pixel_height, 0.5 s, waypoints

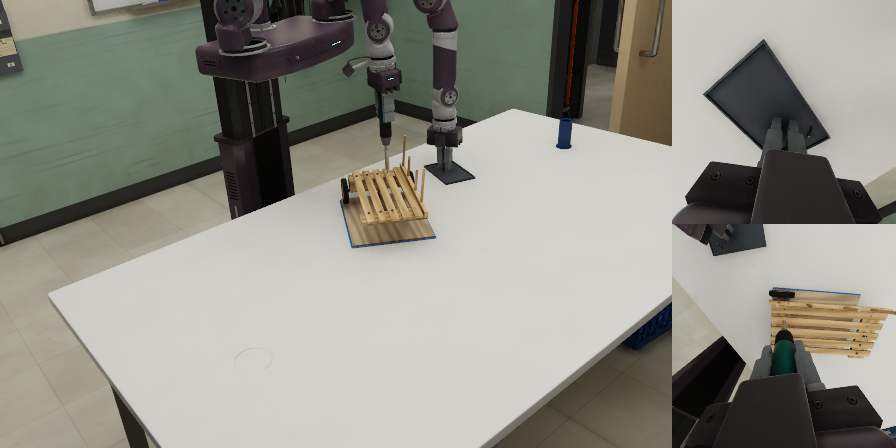R 87 543 1612, 2 100 1, 35 0 -94, 31. L 268 779 1794, 0 100 0, -88 0 47, 10. Base. Camera 794, -4 47 88, 100 8 0

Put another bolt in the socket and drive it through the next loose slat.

R385113252499500500490 L444165014500501500500 B500500500
